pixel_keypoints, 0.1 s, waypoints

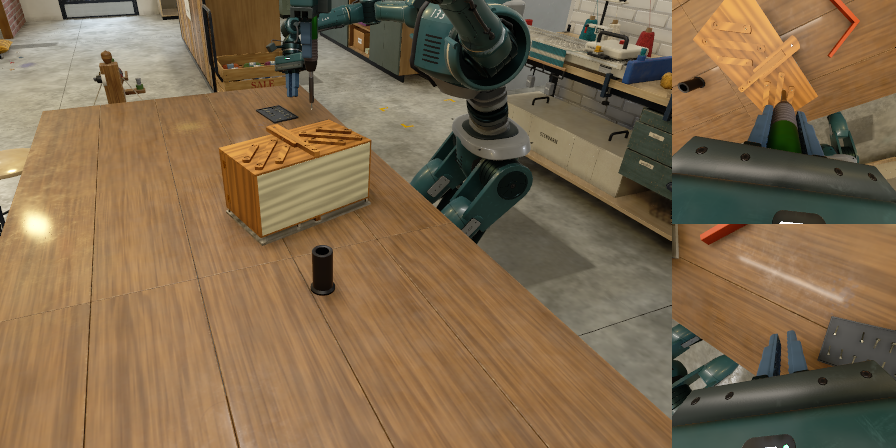R -144 -432 1631, 0 100 10, -84 -5 55, 11. L -57 -377 1070, -1 85 53, 24 -52 82, 31. Base. Camera 1373, 0 -85 -53

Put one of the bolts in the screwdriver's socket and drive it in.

R450259520454314543449313544 L475163454478254446476258468 B500500500
